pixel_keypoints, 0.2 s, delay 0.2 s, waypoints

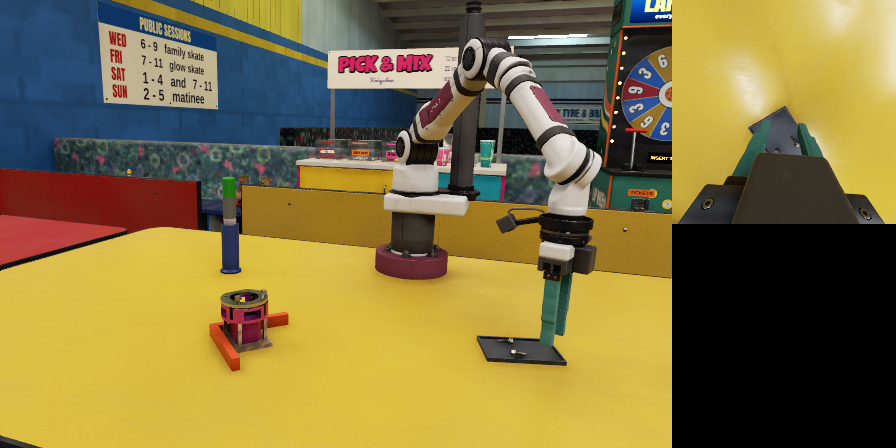R 319 158 731, -2 98 20, -65 14 -75, 40. Camera 340, 2 -98 -20

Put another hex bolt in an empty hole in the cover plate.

R722528502722640494701651513
